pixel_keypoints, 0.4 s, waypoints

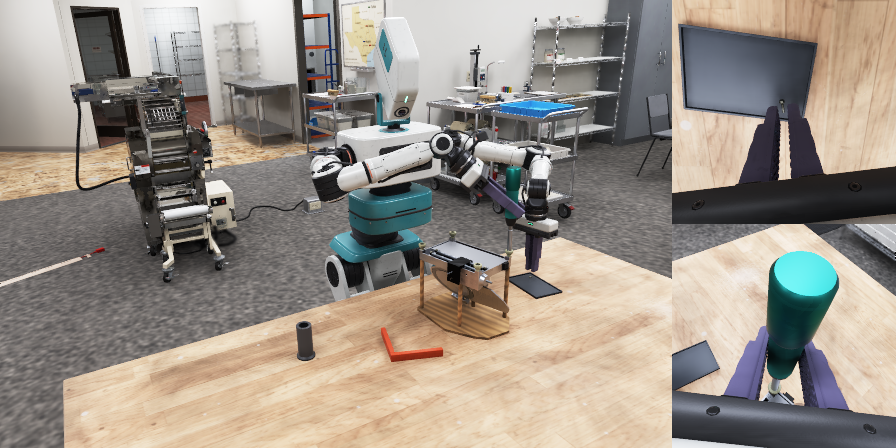R 469 -37 1343, 77 64 -3, -31 33 -89, 31. L 626 136 1670, 6 94 34, -57 -25 78, 10. Base. Camera 768, -5 -94 -34

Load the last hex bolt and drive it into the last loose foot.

R644432499680475489680478510 L696510500 B500500500
